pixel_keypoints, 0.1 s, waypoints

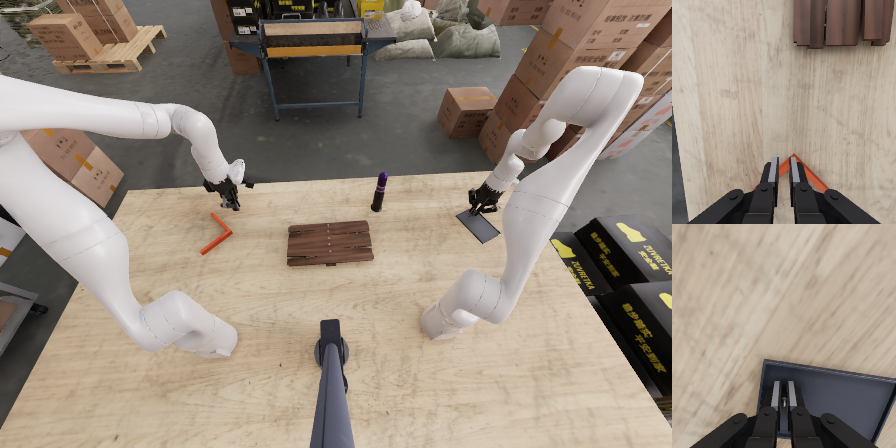R 561 -55 986, -6 60 80, 60 66 -45, 6. L -350 -70 849, 0 56 83, 8 83 -56, 11. Camera 814, 0 -56 -83

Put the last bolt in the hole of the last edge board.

R655439463636471463638474470 L385432500
